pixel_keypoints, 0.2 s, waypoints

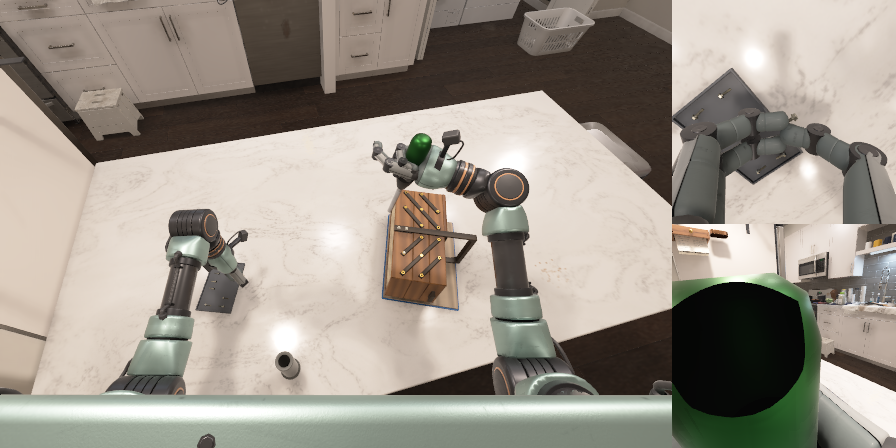R 74 -144 551, -92 -38 14, 39 -76 52, 0, tips 0 6 137, 12 -31 60, -12 -31 61. L -259 143 780, 11 59 80, 72 51 -48, 0, tips 0 6 128, 12 -5 130, -12 -5 130. Base. Head 0 56. Camera 785, 0 -56 -83

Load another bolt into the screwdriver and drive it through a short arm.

R596393480531366466534357466t500512494i499542461m501542459 L394529500421569489416562498t500500500i500501499m500500499 B500500500 E500500
